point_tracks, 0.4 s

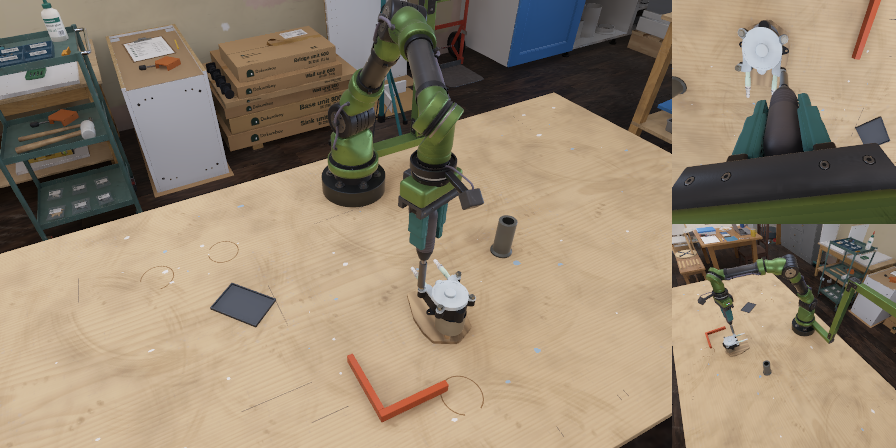R 153 18 824, 5 76 65, -76 45 -47, 32. Camera 783, -4 -76 -65
0: (430.9, 175.0, 0.746)
1: (435.3, 226.5, 0.836)
2: (414.6, 240.6, 0.812)

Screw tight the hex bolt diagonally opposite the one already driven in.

0: (432.7, 176.4, 0.749)
1: (430.6, 231.6, 0.832)
2: (422.7, 237.0, 0.823)
